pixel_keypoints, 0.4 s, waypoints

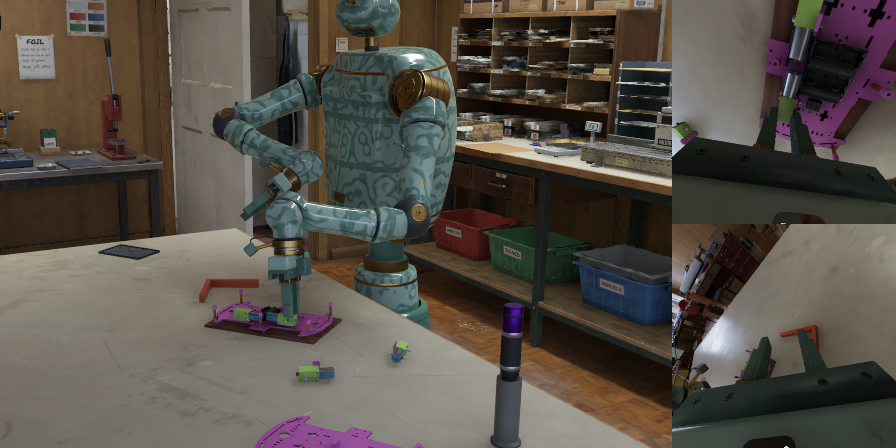R -223 -29 2067, -72 59 -36, -24 28 93, 38. L -95 184 1745, 4 100 6, 39 -7 92, 18. Base. Camera 626, 1 -97 -23

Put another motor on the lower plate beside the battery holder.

R447441500413477500410487500 L451543501456625497452628506 B500500500
